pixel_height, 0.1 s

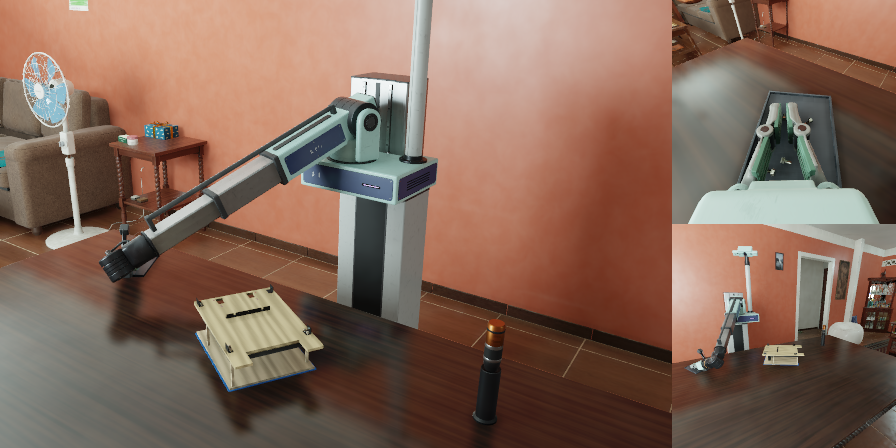R -595 772 1761, -13 31 94, 99 0 14, 6. Base. Camera 792, 1 35 94, 100 -3 0

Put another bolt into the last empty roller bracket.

R133254034496498494499 B500500500
